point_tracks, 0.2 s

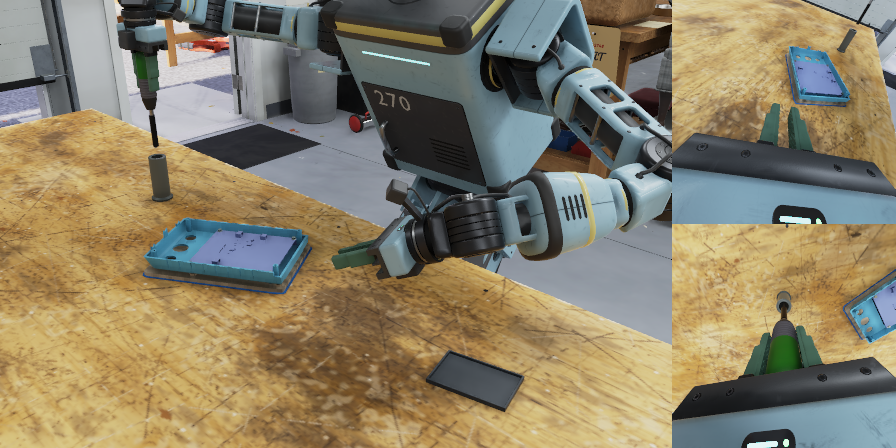R -397 -296 1389, 0 90 43, 74 28 -61, 34. L 13 50 980, -82 22 53, 43 -39 81, 13. Base. Camera 597, -1 -90 -44
0: (139.4, 23.9, 1.338)
1: (139.8, 80.7, 1.406)
2: (154.2, 84.6, 1.373)
10: (414.5, 240.6, 0.915)
11: (348.0, 252.1, 0.993)
12: (338.7, 261.9, 0.966)
base: (0.000, 0.000, 0.000)

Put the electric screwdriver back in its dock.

0: (140.0, 28.7, 1.343)
1: (141.5, 85.3, 1.408)
2: (153.2, 88.7, 1.382)
10: (414.5, 241.1, 0.915)
11: (348.0, 252.5, 0.993)
12: (338.7, 262.3, 0.966)
